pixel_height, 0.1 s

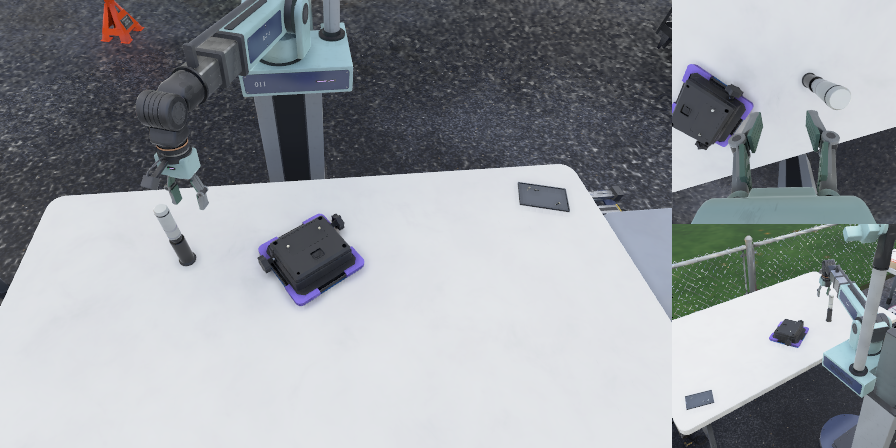R -341 697 605, -2 99 -15, -97 1 25, 56. Base. Camera 949, 0 79 61, 100 0 0

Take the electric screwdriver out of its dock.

R163200252512510498500
